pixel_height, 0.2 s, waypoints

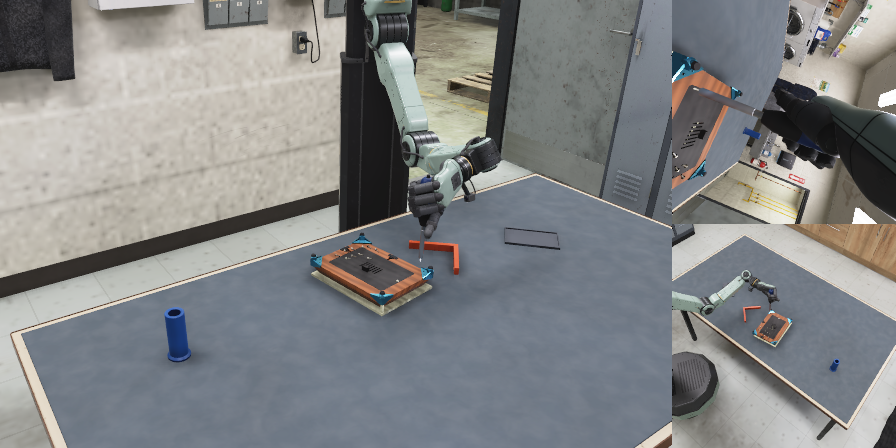R 153 624 1363, -96 29 0, -1 -3 -100, 0, tips 80 115 94, 28 47 99, 7 41 86, -15 40 76. Base. Camera 836, 0 44 90, 100 -1 0

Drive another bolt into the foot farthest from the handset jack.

R401210203499492497500t499499502i501500490m500504492r500502495 B500500500
